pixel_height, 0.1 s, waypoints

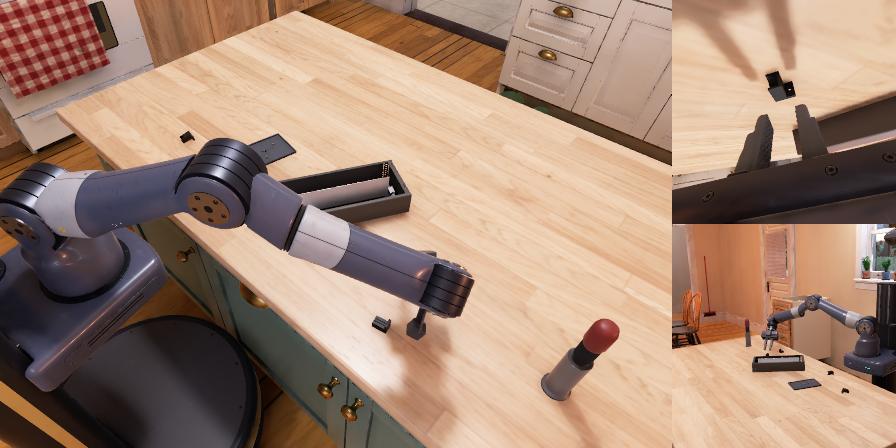R 155 695 516, 0 73 68, -100 1 -1, 26. Base. Camera 748, 0 74 68, 100 0 0

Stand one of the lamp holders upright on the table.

R415270054503500500500 B500501500
